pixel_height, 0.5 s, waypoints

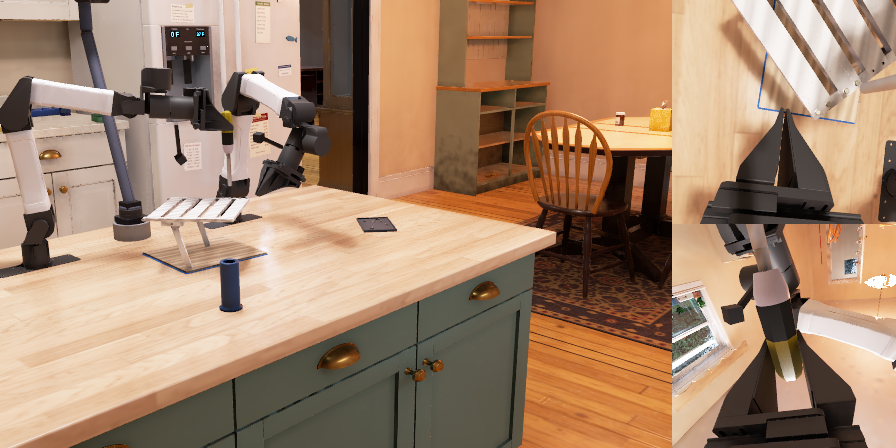R -273 229 1856, 95 7 30, -30 0 96, 27. L -196 390 1831, -41 84 -35, -66 -1 75, 3. Camera 548, 0 25 97, 100 0 0

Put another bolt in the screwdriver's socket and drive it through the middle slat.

R227126319500500500490 L316197116533465484508
